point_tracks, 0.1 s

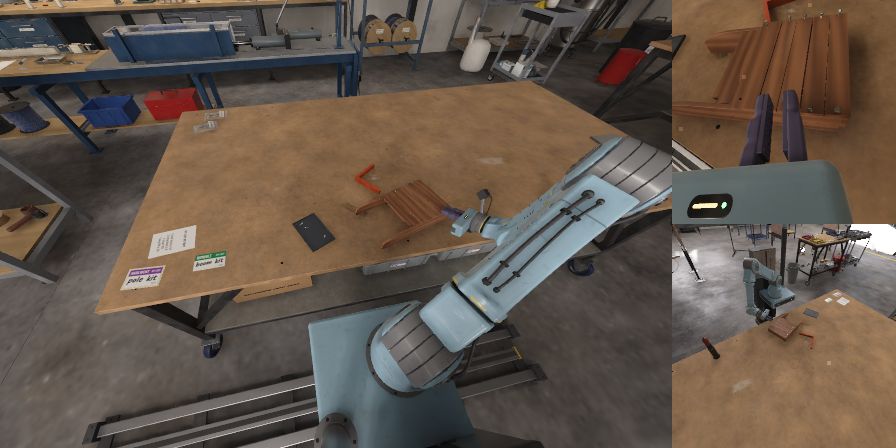R 384 -48 769, -64 -42 64, 75 -53 40, 11. Base. Camera 675, 0 -61 -79
0: (484.3, 223.7, 0.693)
1: (444.4, 211.3, 0.763)
2: (449.4, 206.7, 0.775)
base: (0.000, 0.000, 0.000)

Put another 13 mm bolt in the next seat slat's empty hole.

0: (475.2, 220.3, 0.689)
1: (435.0, 211.5, 0.764)
2: (439.7, 206.7, 0.777)
